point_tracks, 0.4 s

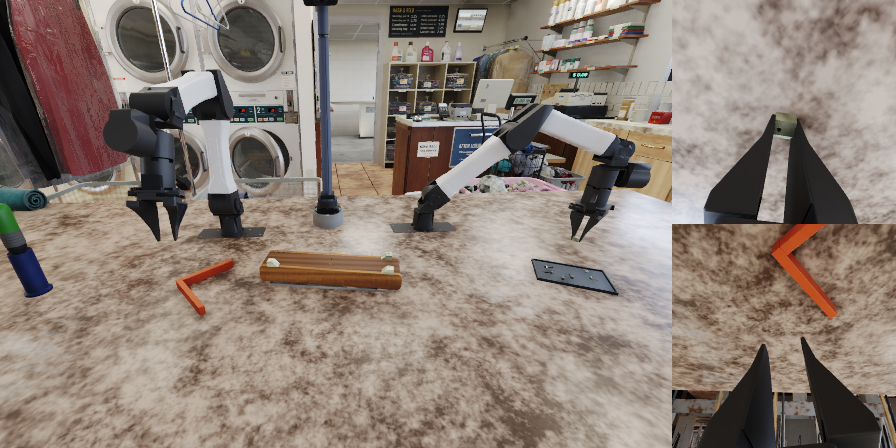R -345 23 615, 2 100 3, 96 -3 27, 28. L 693 37 866, 0 91 41, -63 -32 71, 15. Camera 1167, -1 -91 -41
0: (163.9, 175.4, 0.611)
1: (153.0, 234.9, 0.609)
2: (179.1, 234.0, 0.622)
10: (590.9, 196.2, 0.817)
11: (569.1, 233.8, 0.878)
12: (583.7, 238.0, 0.853)

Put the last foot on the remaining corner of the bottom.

0: (163.9, 175.4, 0.611)
1: (153.0, 234.9, 0.609)
2: (179.1, 234.0, 0.621)
10: (593.0, 194.9, 0.812)
11: (572.5, 233.5, 0.869)
12: (583.2, 236.3, 0.853)
